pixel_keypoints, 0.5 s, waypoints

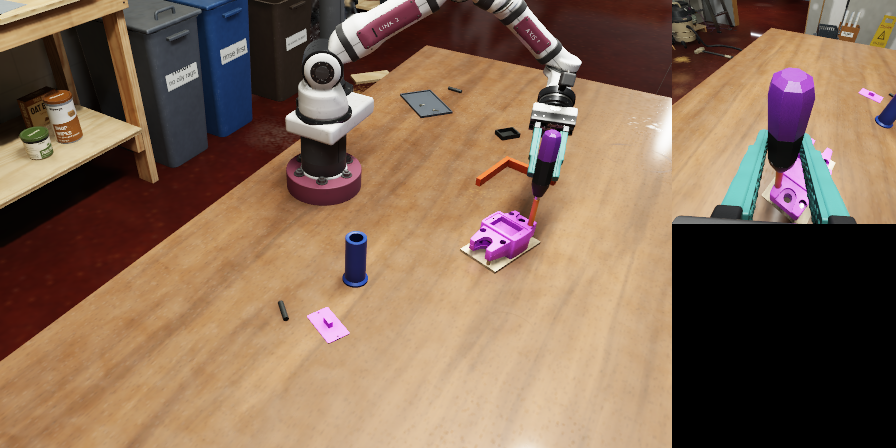R 384 -97 1114, -28 89 -36, -95 -19 25, 32. Camera 1528, 0 -79 -61

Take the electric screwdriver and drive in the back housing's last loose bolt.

R714336498712417501700414494
